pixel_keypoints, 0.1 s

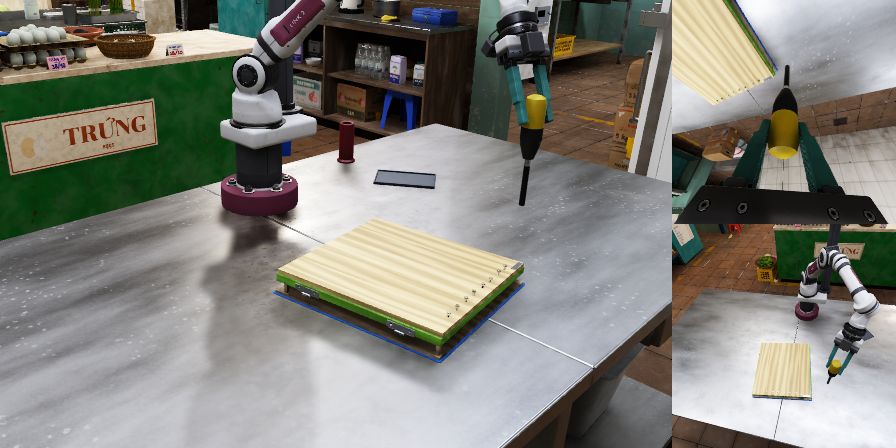R 337 -182 1144, 16 98 -9, 94 -12 32, 37. Camera 559, 2 -92 -40

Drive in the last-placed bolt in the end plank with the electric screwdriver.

R679247458688353463698352454
